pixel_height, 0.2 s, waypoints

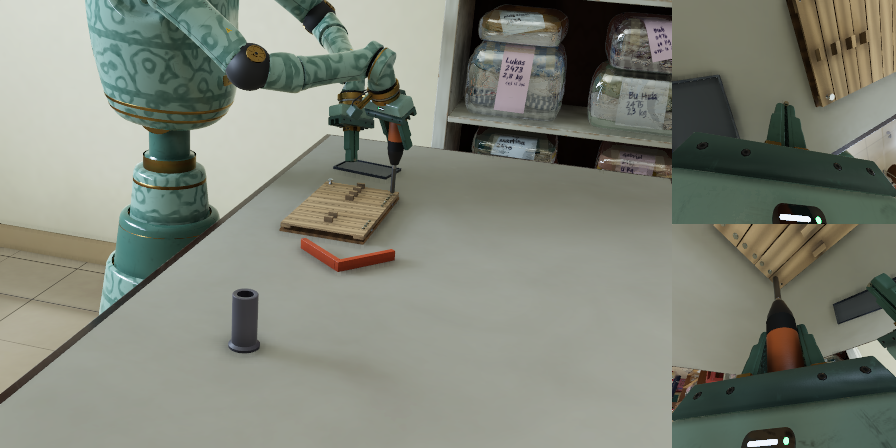R 173 501 1930, 33 89 32, -70 1 71, 37. L 72 581 2061, 5 92 -40, -75 -23 -62, 2. Base. Camera 643, 2 34 94, 100 -6 0

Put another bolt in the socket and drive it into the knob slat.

R398143137501500500463 L351162064482497498502
